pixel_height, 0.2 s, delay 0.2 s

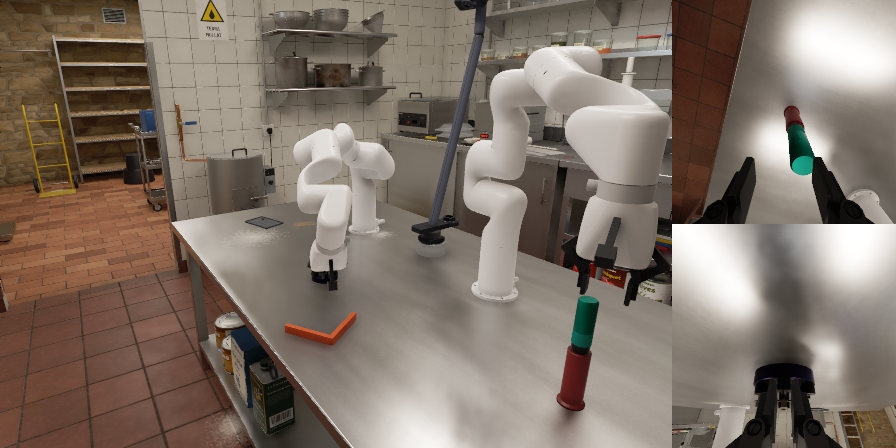R -37 536 1196, -9 80 60, -99 1 -15, 13. L 443 330 660, 0 100 0, -78 0 63, 56. Camera 584, -1 31 95, 100 2 0

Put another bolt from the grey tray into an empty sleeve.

R326270047500500500514 L606285254
